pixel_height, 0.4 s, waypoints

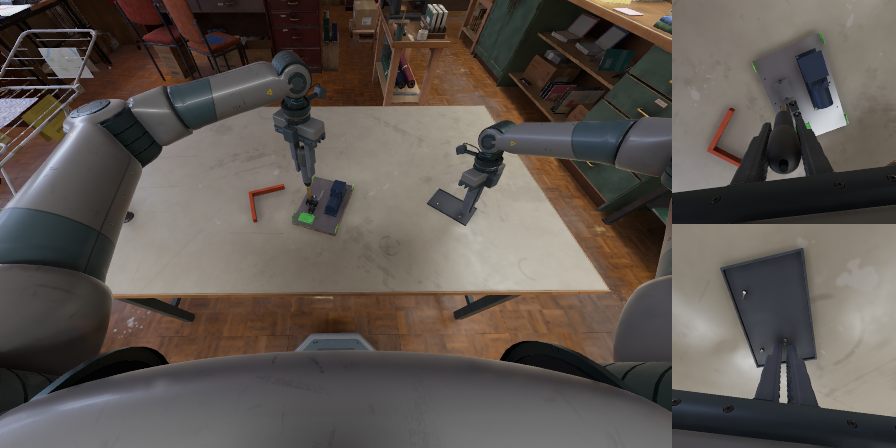R 454 623 469, 10 98 -18, 88 0 48, 8. L -94 478 513, 0 100 0, 85 0 -53, 34. Base. Head -1 56. Camera 645, 0 84 55, 100 0 0

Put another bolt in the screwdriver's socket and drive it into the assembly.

R465209016500500500501 L304169163501501499490 B500499500 E499500
